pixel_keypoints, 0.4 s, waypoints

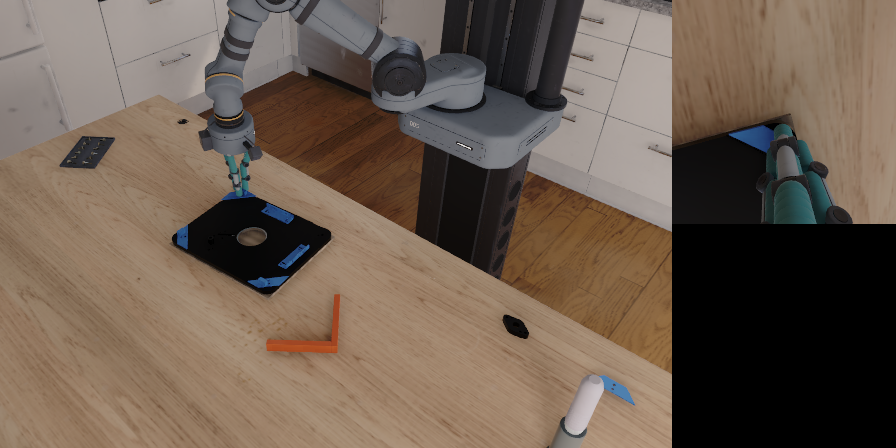R -233 -88 1442, 0 70 72, 10 -71 70, 10. Base. Camera 1651, 0 -77 -64

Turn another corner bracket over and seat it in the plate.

R398387500403450502405441498 B500500500
